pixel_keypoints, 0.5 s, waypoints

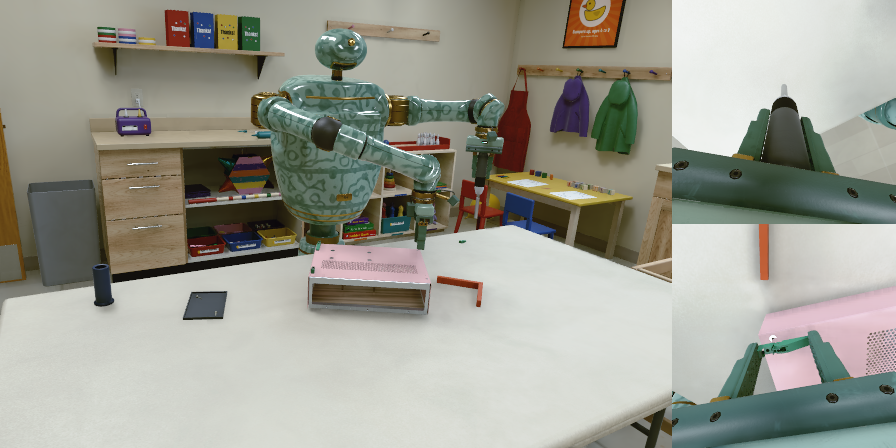R 242 51 1450, -4 96 29, -4 29 -96, 54. L 470 -161 1623, -4 96 29, -96 -12 27, 33. Base. Camera 600, 4 -95 -30

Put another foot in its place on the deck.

R585477502579531499582542506 L647368500639424497646425503 B500500500
